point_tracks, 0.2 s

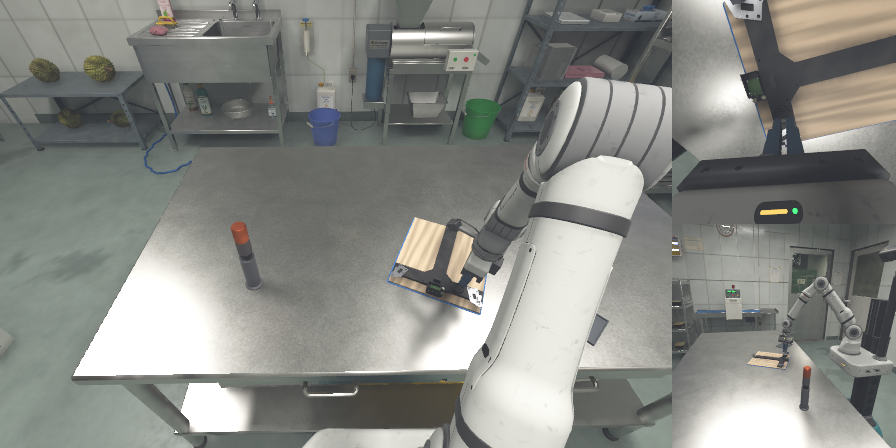R 330 143 827, -9 67 74, 56 -58 60, 6. Base. Head 0 43. Camera 731, 0 -73 -69
0: (484.1, 250.1, 0.738)
1: (462.4, 282.3, 0.819)
2: (465.7, 275.3, 0.834)
base: (0.000, 0.000, 0.000)
head: (0.008, 0.755)

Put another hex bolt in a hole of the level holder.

0: (481.3, 253.3, 0.747)
1: (458.6, 284.0, 0.829)
2: (461.7, 277.9, 0.843)
